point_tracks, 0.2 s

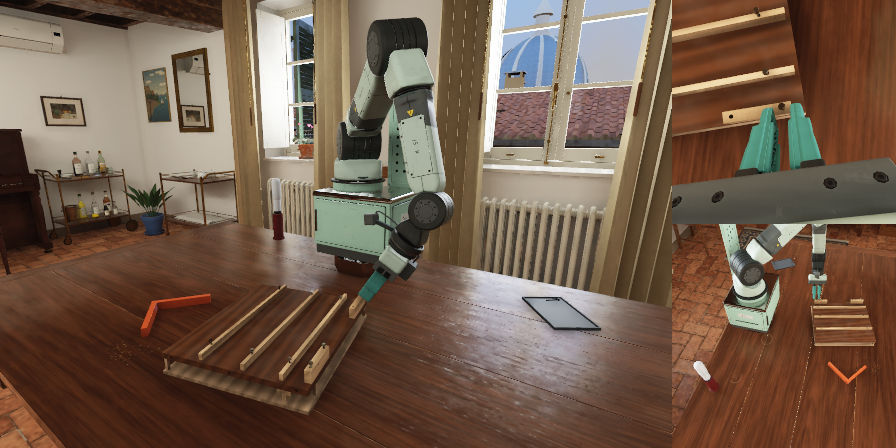R 70 144 775, -50 77 40, 36 -24 90, 15. Camera 406, -1 -97 -24
0: (399.5, 249.1, 0.727)
1: (365.2, 293.9, 0.759)
2: (369.7, 287.2, 0.791)

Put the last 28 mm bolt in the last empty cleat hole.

0: (405.5, 242.2, 0.721)
1: (370.6, 287.6, 0.754)
2: (374.9, 281.1, 0.785)
